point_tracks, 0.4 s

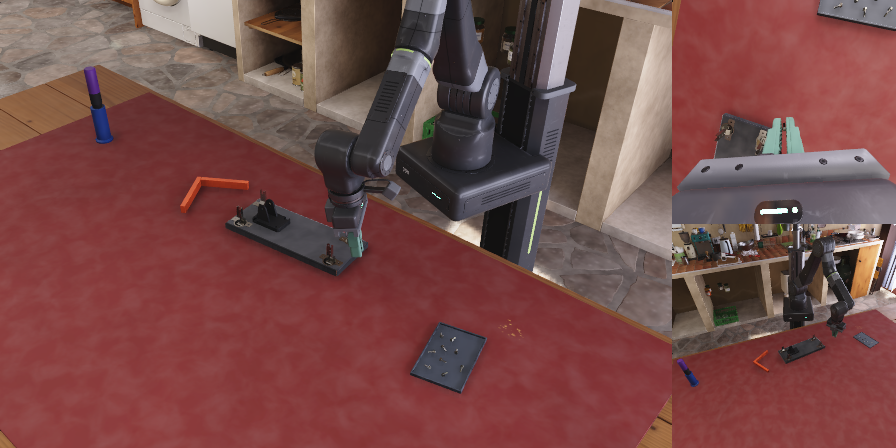R 41 48 1408, 15 79 60, -18 62 -77, 6. Base. Camera 971, 0 -81 -59
0: (347.3, 198.3, 1.337)
1: (356.8, 243.3, 1.418)
2: (354.7, 251.9, 1.398)
base: (0.000, 0.000, 0.000)

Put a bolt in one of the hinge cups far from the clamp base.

0: (338.5, 196.8, 1.376)
1: (337.7, 242.7, 1.455)
2: (335.3, 248.6, 1.440)
